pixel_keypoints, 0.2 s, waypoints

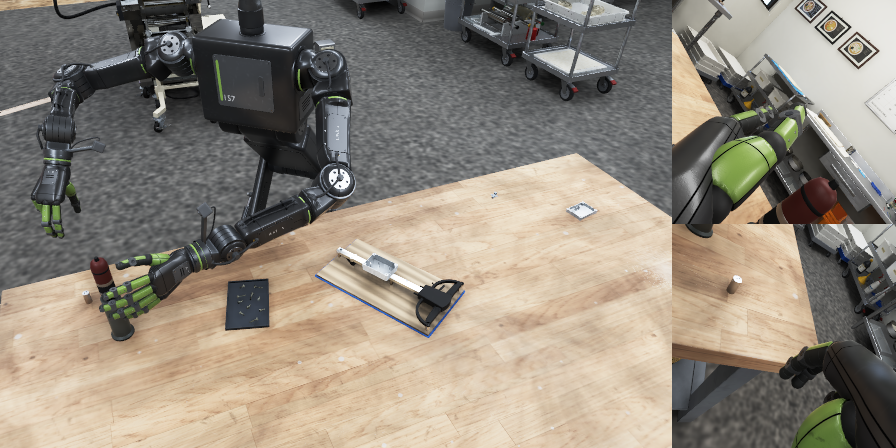R -669 -9 1327, -2 78 62, -10 62 -78, 84, tips 15 -3 124, 24 97 125, 6 96 125, -10 40 66, -21 39 59. L -428 95 1044, -100 2 2, 0 -58 82, 31, tips 66 -90 86, 33 -135 106, 6 -136 118, -21 -131 110, -45 -108 97. Base. Camera 907, 1 -79 -62

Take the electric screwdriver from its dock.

R218434500244474502221515498t500500500i500499500m500500500r500500500l500500500 L326575506270557500259585495t503502501i500501500m500495496r500498499l499496497 B500500500
